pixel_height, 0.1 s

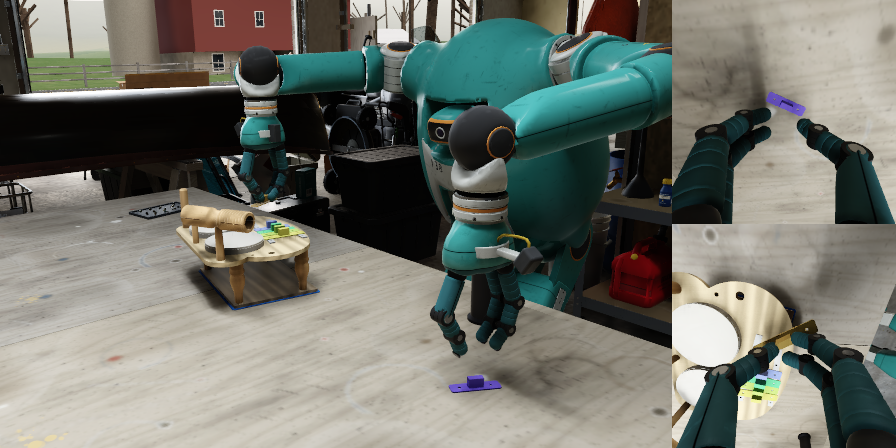R -140 244 1121, 0 100 0, 72 0 70, 7, tips 0 -14 145, 12 15 147, -12 5 145. L 155 322 651, 0 100 0, -87 0 -49, 28, tips 0 23 146, 12 -22 146, -12 -22 147. Base. Camera 383, -1 26 96, 100 3 0

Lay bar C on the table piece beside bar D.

R272197140500523500493t500504498i500494498m500500500 L474337061500500500501t500500500i500501500m500500500
